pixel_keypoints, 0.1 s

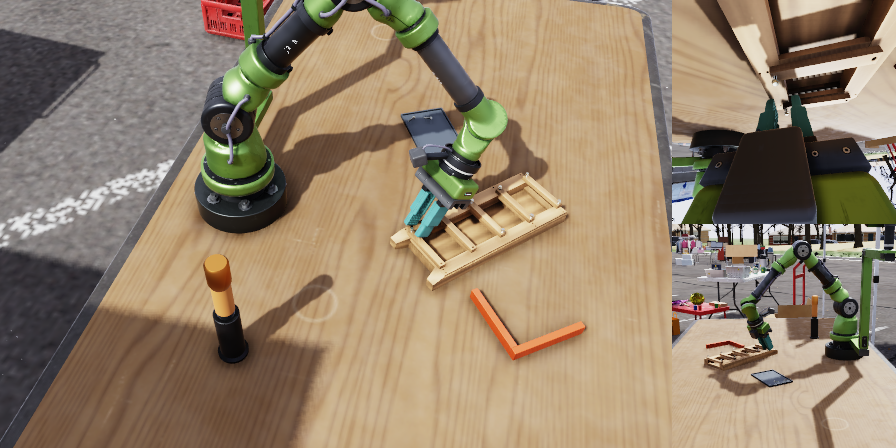R 146 1 1142, -43 76 49, 52 65 -55, 22. Camera 888, 1 -67 -74

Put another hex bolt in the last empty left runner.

R616417498573485499589511497
